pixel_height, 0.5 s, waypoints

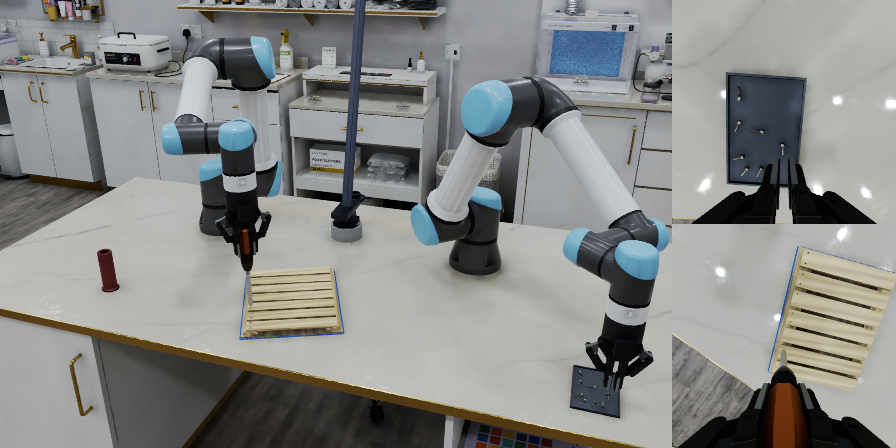R -228 693 1421, 1 100 -2, 95 0 31, 31. L 552 847 1095, -1 100 0, 96 1 -29, 8. Camera 905, -1 41 91, 100 2 0

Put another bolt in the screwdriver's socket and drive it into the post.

R245246207500500500491 L611384042500500500501
